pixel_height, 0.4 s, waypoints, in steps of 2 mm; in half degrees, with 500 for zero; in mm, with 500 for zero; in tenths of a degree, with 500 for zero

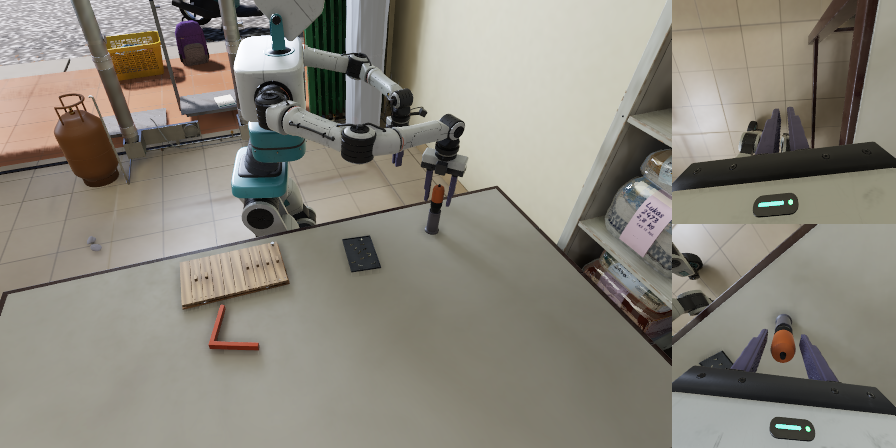R 315 865 1095, 0 100 0, 90 0 -44, 60. L 221 923 1404, 1 100 1, 38 0 -93, 14. Base. Camera 1761, -1 66 75, 100 2 0

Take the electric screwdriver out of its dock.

R436200444500500500500 L396161419 B500500500
